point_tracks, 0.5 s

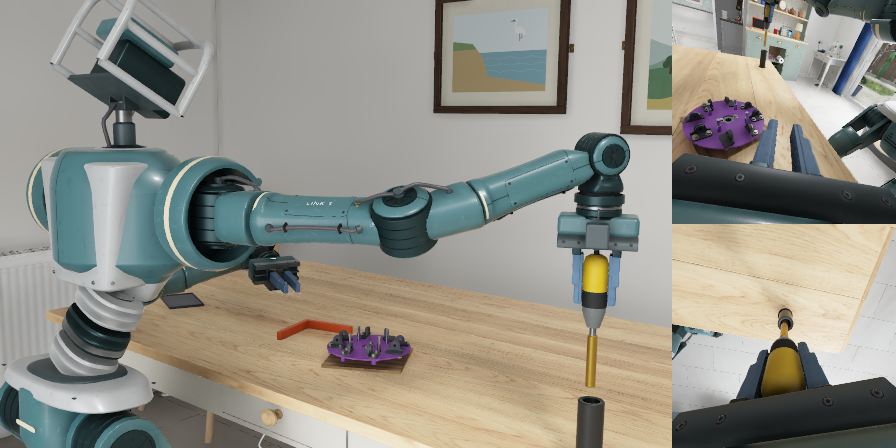R 382 106 1178, 0 99 16, 95 5 -32, 36. L -102 140 1784, 44 34 -83, -89 6 -45, 18. Base. Camera 543, 0 -99 -14
0: (597.6, 214.2, 1.159)
1: (573.9, 293.3, 1.187)
2: (613.7, 296.1, 1.169)
10: (269.3, 265.0, 1.883)
11: (281.5, 286.7, 1.775)
12: (297.1, 285.0, 1.792)
base: (0.000, 0.000, 0.000)

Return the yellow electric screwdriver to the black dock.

0: (598.1, 245.4, 1.164)
1: (587.2, 324.4, 1.186)
2: (601.3, 325.6, 1.180)
10: (269.2, 265.0, 1.883)
11: (281.5, 286.7, 1.775)
12: (297.0, 285.0, 1.792)
